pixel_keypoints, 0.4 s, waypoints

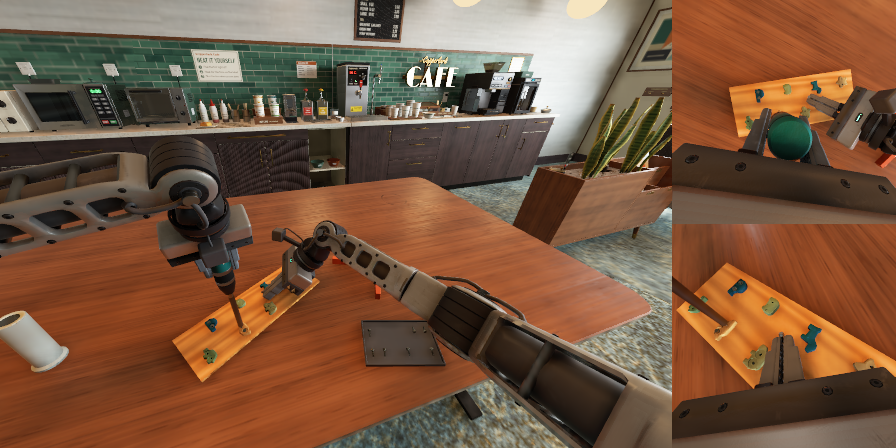R -160 164 562, -71 66 24, -18 -51 84, 2. L -203 74 413, -19 62 76, 86 -26 43, 33. Base. Head -10 31. Camera 449, 0 -86 -51

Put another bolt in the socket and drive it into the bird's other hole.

R468560512435613508435599519 L371506517398561508373573519 B500500500
